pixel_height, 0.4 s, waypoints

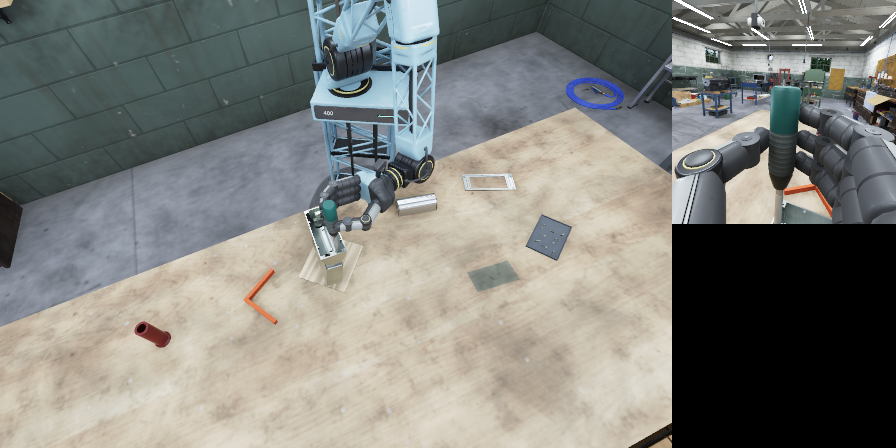R -68 634 455, -77 -8 -63, -63 -1 77, 25, tips 0 -26 175, 30 23 178, 0 23 178, -30 22 178. Base. Camera 970, -8 82 56, 100 10 0

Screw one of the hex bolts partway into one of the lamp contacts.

R333218330500500500485t500522492i500488496m500487496r500488496 B500500500
